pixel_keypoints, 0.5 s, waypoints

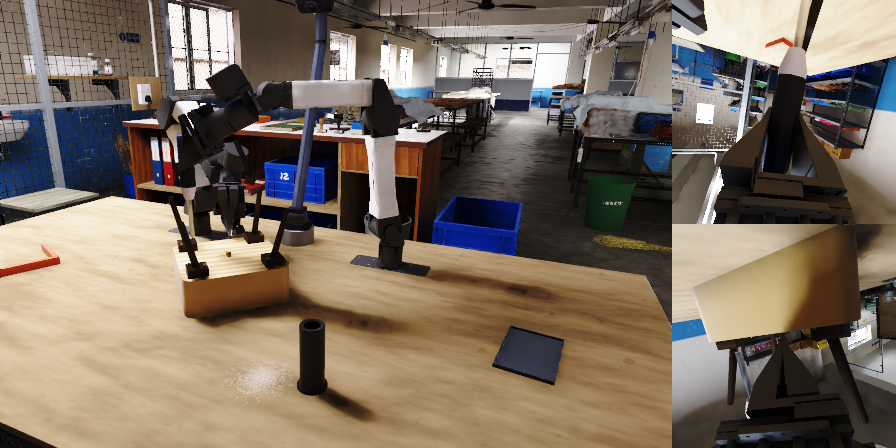R -256 25 1127, 14 64 -75, 99 -4 15, 0. L -329 -129 1023, -89 37 26, -15 30 -94, 33. Camera 1220, 2 -95 -30

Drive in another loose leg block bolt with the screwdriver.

R395469500 L396379501346416506355410497
